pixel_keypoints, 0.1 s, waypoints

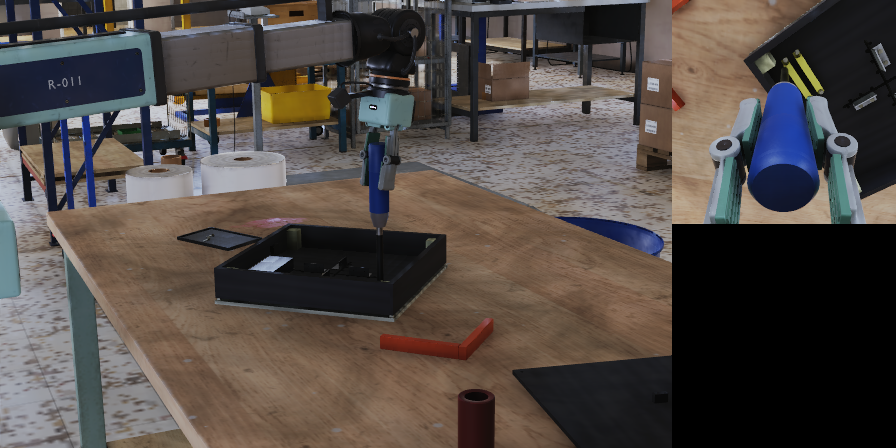R 65 -71 1748, -11 98 15, -61 -19 77, 31. Base. Camera 583, -2 -97 -25

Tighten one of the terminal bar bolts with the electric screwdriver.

R545324499544442501527436497 B500500500
